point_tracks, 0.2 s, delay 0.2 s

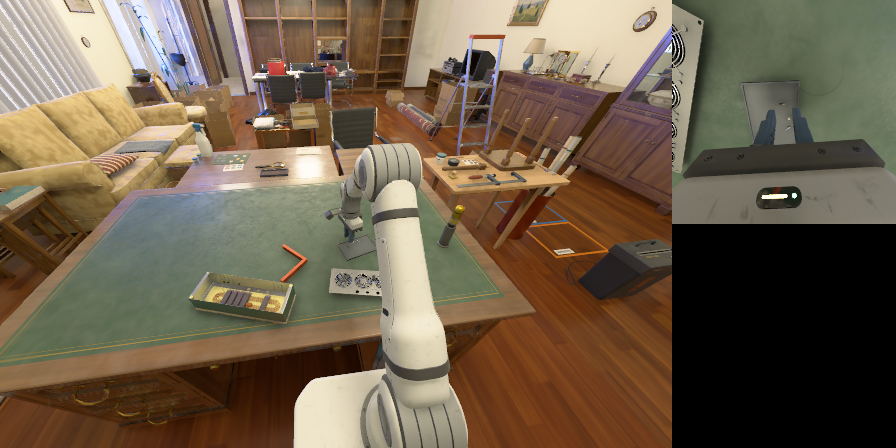R 53 54 922, -1 74 67, -46 -60 66, 23. Base. Camera 709, 0 -75 -66
0: (349.3, 213.6, 0.841)
1: (350.5, 239.4, 0.907)
2: (345.3, 232.8, 0.936)
base: (0.000, 0.000, 0.000)

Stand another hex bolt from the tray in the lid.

0: (348.4, 212.7, 0.843)
1: (347.6, 239.4, 0.905)
2: (347.4, 232.1, 0.938)
